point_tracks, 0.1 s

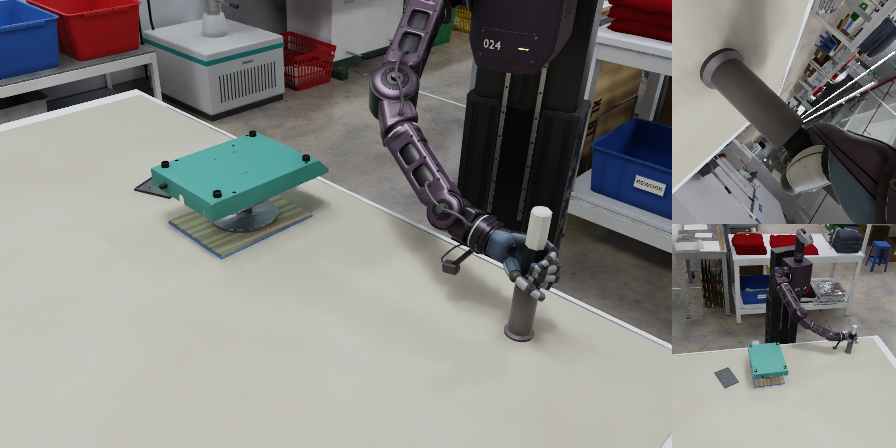R 304 98 974, 13 57 -81, 98 5 19, 0, tips 26 43 96, 17 32 64, 4 34 67, -9 31 70, -18 36 77. Base. Camera 705, 1 -86 -51
0: (513.5, 241.5, 1.072)
1: (535.5, 289.7, 0.972)
2: (548.0, 290.1, 0.976)
3: (0.026, 0.043, 0.096)
4: (0.017, 0.032, 0.064)
5: (0.004, 0.034, 0.067)
6: (-0.009, 0.031, 0.070)
7: (-0.018, 0.036, 0.077)
base: (0.000, 0.000, 0.000)

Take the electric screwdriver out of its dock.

0: (513.7, 241.8, 1.072)
1: (535.8, 290.1, 0.972)
2: (548.3, 290.5, 0.976)
3: (0.029, 0.054, 0.086)
4: (0.017, 0.034, 0.056)
5: (0.004, 0.033, 0.054)
6: (-0.009, 0.031, 0.051)
7: (-0.017, 0.031, 0.048)
